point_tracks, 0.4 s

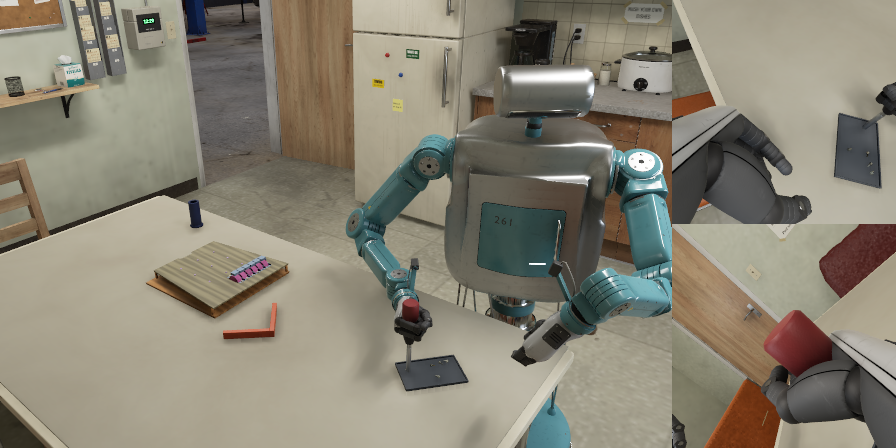R 215 239 1252, 68 31 -67, -73 37 -57, 0, tips 35 65 103, 20 39 66, 6 39 65. L 374 243 1148, -8 30 95, 65 -71 28, 14, tips 15 -26 124, 15 -68 125, 7 -44 74. Base. Camera 899, -3 -90 -43
0: (392.4, 310.2, 1.332)
1: (436.3, 330.6, 1.258)
2: (430.5, 335.0, 1.246)
3: (0.035, 0.065, 0.103)
4: (0.020, 0.039, 0.066)
5: (0.006, 0.039, 0.065)
10: (547.7, 337.8, 1.034)
11: (526.6, 337.8, 1.153)
12: (517.0, 351.0, 1.143)
13: (0.015, -0.026, 0.124)
14: (0.015, -0.068, 0.125)
15: (0.007, -0.044, 0.074)
base: (0.000, 0.000, 0.000)

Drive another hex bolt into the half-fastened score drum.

0: (388.0, 315.4, 1.315)
1: (439.2, 328.2, 1.266)
2: (435.7, 333.5, 1.251)
3: (0.035, 0.066, 0.102)
4: (0.021, 0.048, 0.058)
5: (0.006, 0.047, 0.057)
10: (547.6, 337.8, 1.034)
11: (526.5, 337.9, 1.152)
12: (516.9, 351.0, 1.143)
13: (0.015, -0.027, 0.124)
15: (0.006, -0.044, 0.074)
